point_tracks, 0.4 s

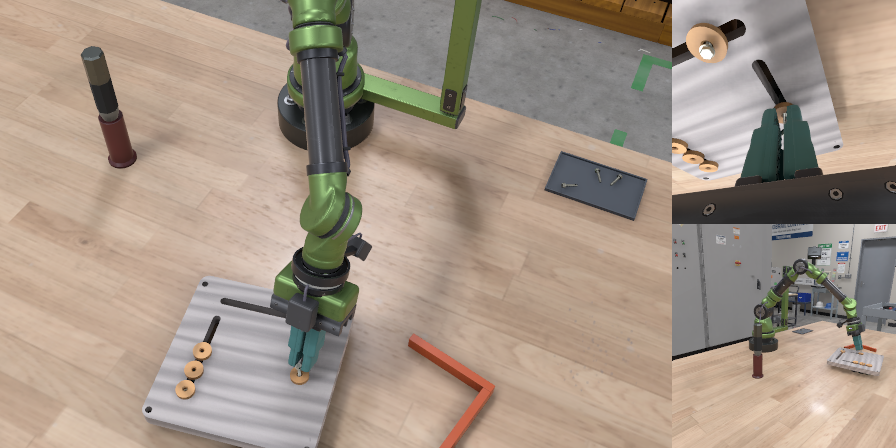R -42 170 1007, -16 83 53, 90 35 -27, 8. Camera 957, 1 -64 -77
0: (316.8, 281.1, 0.944)
1: (293.1, 350.7, 1.011)
2: (312.5, 359.3, 1.003)

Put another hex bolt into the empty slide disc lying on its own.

0: (317.4, 282.8, 0.946)
1: (296.4, 353.3, 1.012)
2: (310.2, 359.4, 1.007)
